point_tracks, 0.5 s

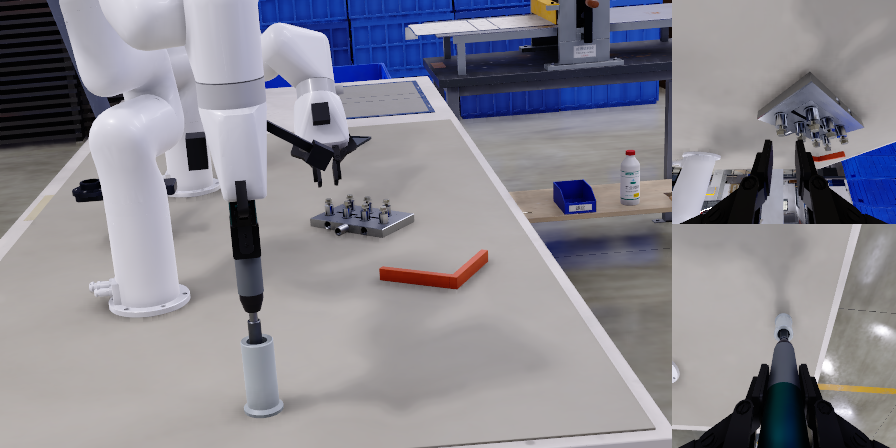R -105 9 1206, 7 95 30, 12 29 -95, 31. L -17 -98 1975, 13 95 -29, 99 -11 7, 24. Camera 588, -7 -95 -30
0: (233.8, 128.6, 1.170)
1: (243.0, 224.7, 1.230)
2: (244.7, 237.7, 1.182)
10: (318.0, 112.2, 2.010)
11: (337.3, 169.6, 1.976)
12: (314.2, 172.1, 1.973)

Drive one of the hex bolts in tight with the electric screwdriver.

0: (235.6, 49.1, 1.205)
1: (245.1, 149.1, 1.250)
2: (245.7, 152.9, 1.231)
10: (329.4, 94.2, 2.120)
11: (358.0, 144.5, 2.073)
12: (312.5, 148.6, 2.070)
